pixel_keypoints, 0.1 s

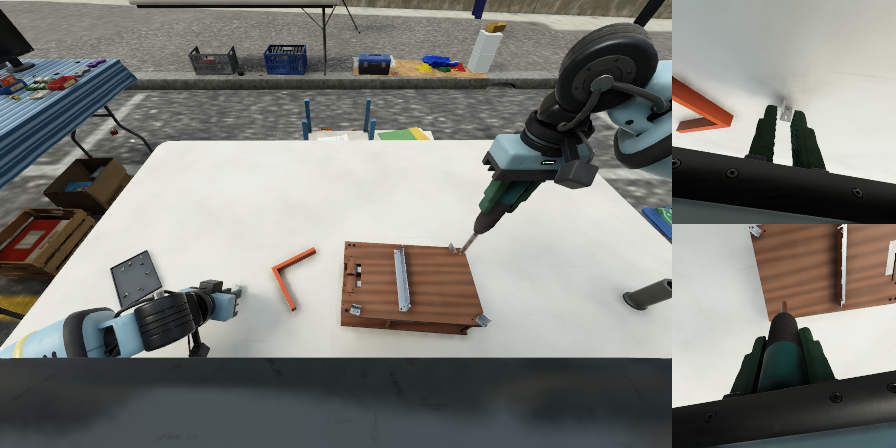R 282 -34 418, 0 63 78, -100 0 0, 32. L -257 172 594, 8 8 99, -99 -11 9, 16. Base. Camera 610, 0 -62 -78

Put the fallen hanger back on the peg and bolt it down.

R706377497666468498654469498 L366620505 B500500500
